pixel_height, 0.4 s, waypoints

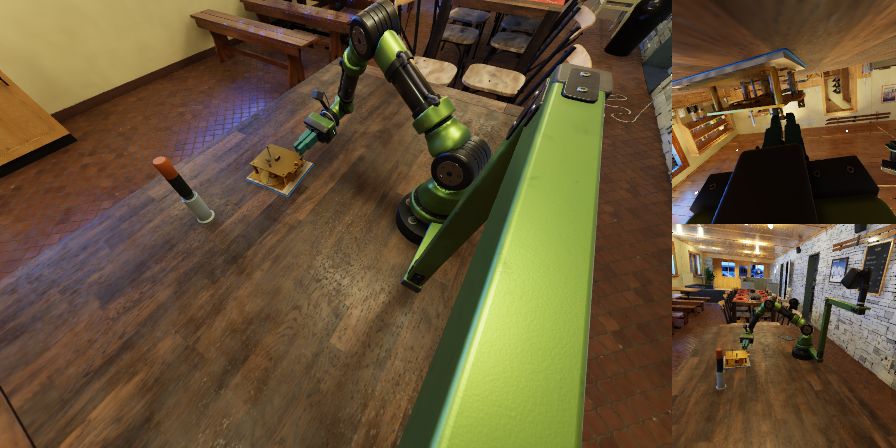R -112 452 583, -65 23 -73, 75 0 -66, 8. Camera 534, 0 83 55, 100 0 0

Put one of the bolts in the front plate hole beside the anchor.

R299148077500500500492
